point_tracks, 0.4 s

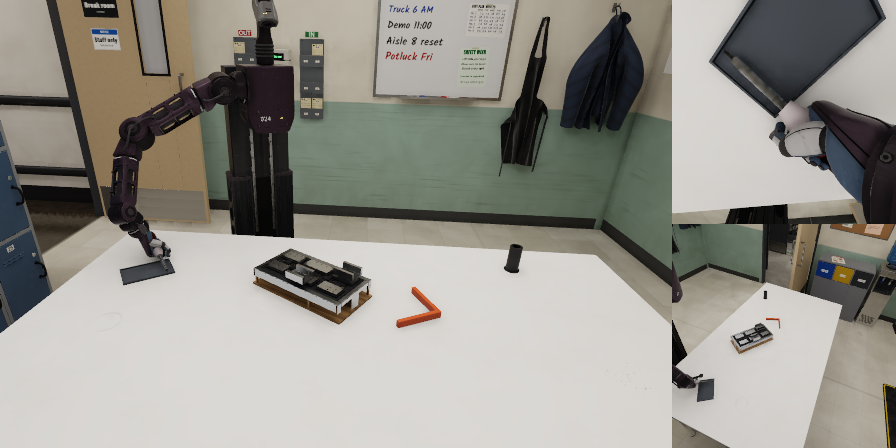R -554 87 1372, 74 16 65, -39 89 23, 0, tips 30 53 87, 16 29 60, 5 27 60, -7 24 57, -18 24 54. Base. Camera 671, 2 -91 -41
0: (133.2, 244.5, 1.294)
1: (171.9, 246.2, 1.370)
2: (170.2, 251.4, 1.374)
3: (0.030, 0.053, 0.087)
4: (0.016, 0.029, 0.060)
5: (0.005, 0.027, 0.060)
6: (-0.007, 0.024, 0.057)
7: (-0.018, 0.024, 0.054)
base: (0.000, 0.000, 0.000)

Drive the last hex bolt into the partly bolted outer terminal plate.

0: (132.6, 246.9, 1.297)
1: (172.0, 245.8, 1.368)
2: (170.9, 251.0, 1.373)
3: (0.029, 0.055, 0.085)
4: (0.018, 0.038, 0.044)
5: (0.005, 0.038, 0.049)
6: (-0.009, 0.036, 0.046)
7: (-0.019, 0.034, 0.038)
